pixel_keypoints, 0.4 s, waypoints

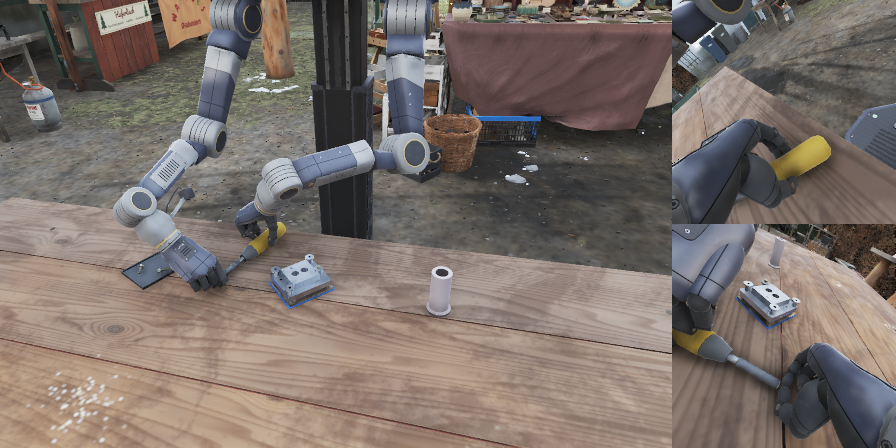R -269 133 1048, 19 70 69, 81 28 -51, 0, tips 18 40 105, 19 55 107, 6 45 63, -10 42 56, -22 41 51. L -173 36 1137, 9 80 60, 82 28 -50, 29, tips 15 -26 124, 24 -70 125, 7 -71 124, -10 -43 56, -22 -42 51. Base. Camera 662, -4 -84 -54

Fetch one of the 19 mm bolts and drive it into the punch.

R358535501t500505497i501494497m500500500r500501499l500500500 L419458502433522506423516499t505468487i498517495m498517493r500500500l500500500 B500500500
